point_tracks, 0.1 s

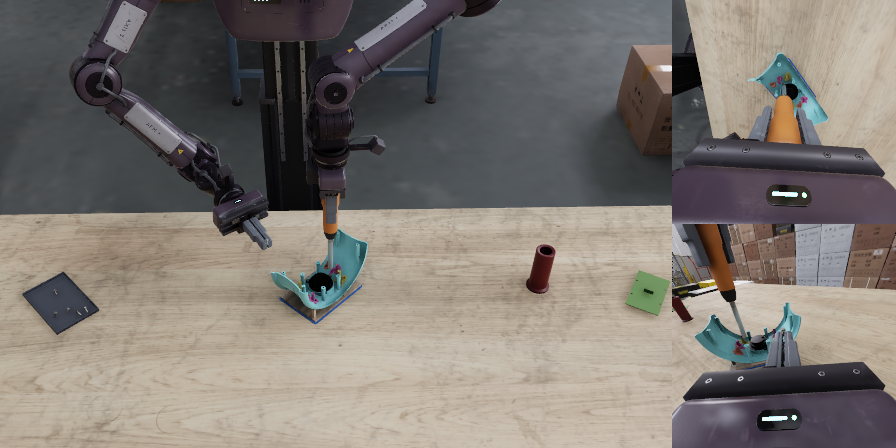R -147 37 1576, 58 64 -51, -81 39 -43, 2. L -11 -27 1491, -1 75 66, 7 66 -75, 35. Base. Camera 1176, 0 -75 -66
0: (234.0, 204.2, 1.637)
1: (268.2, 238.7, 1.581)
2: (259.1, 242.9, 1.572)
10: (329.8, 159.3, 1.412)
11: (330.4, 218.2, 1.471)
12: (328.6, 200.0, 1.511)
base: (0.000, 0.000, 0.000)

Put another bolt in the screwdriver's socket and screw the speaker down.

0: (234.0, 204.1, 1.638)
1: (267.9, 238.8, 1.581)
2: (259.6, 242.7, 1.572)
10: (325.2, 146.6, 1.395)
11: (325.2, 200.7, 1.467)
12: (325.1, 194.1, 1.482)
